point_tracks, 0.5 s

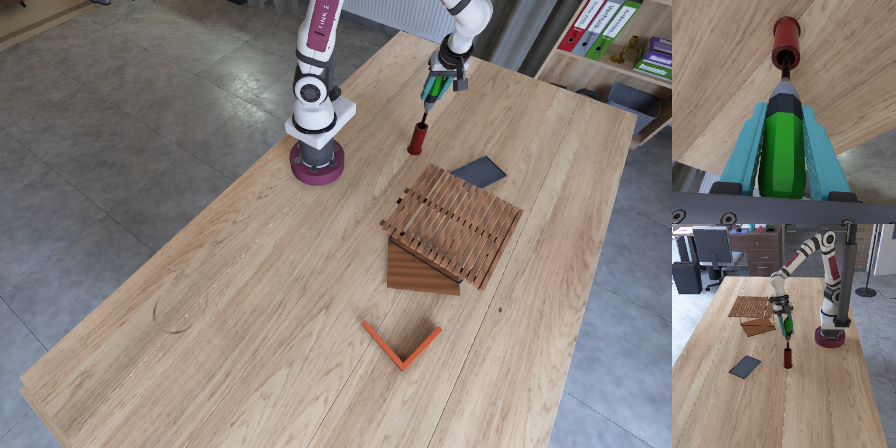R 260 -351 801, -1 19 98, -100 1 -1, 31. Camera 725, 0 -50 -87
0: (447.6, 62.1, 0.683)
1: (439.9, 94.0, 0.801)
2: (421.3, 94.0, 0.801)

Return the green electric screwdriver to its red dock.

0: (440.8, 84.6, 0.731)
1: (432.7, 111.5, 0.849)
2: (418.6, 111.5, 0.849)
